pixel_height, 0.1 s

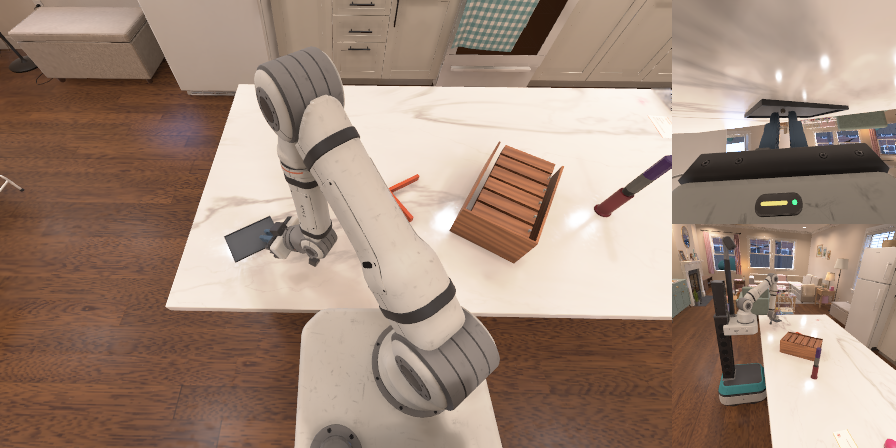R -202 737 423, -72 57 39, -47 0 -88, 12. Base. Head 0 58. Camera 759, 0 85 53, 100 0 0

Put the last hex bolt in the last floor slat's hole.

R266235017 B500500500
